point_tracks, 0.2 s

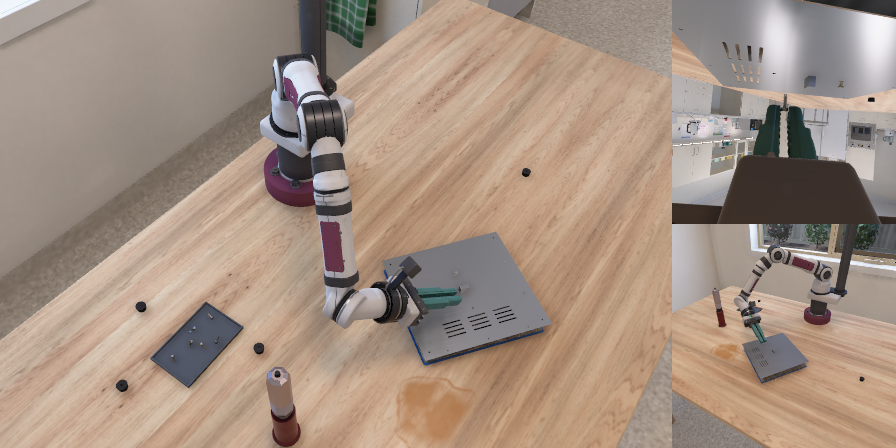R 211 133 1062, 81 2 58, -40 -71 58, 6. Camera 986, 1 -63 -77
0: (401.7, 299.8, 0.992)
1: (454.5, 301.6, 1.054)
2: (447.2, 290.3, 1.070)

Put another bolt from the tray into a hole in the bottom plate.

0: (417.6, 305.4, 1.013)
1: (472.2, 302.2, 1.067)
2: (466.7, 293.4, 1.078)
